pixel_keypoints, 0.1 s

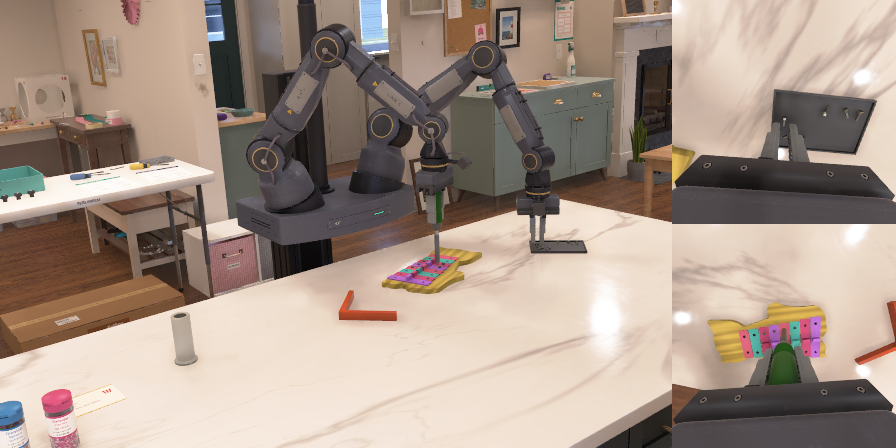R 249 -19 1821, 6 96 28, -57 27 -77, 29. L 560 39 2027, 6 96 27, 98 -1 -19, 12. Base. Camera 1434, -7 -96 -28

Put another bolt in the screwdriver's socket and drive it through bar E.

R596419501599488495595491507 B500500500
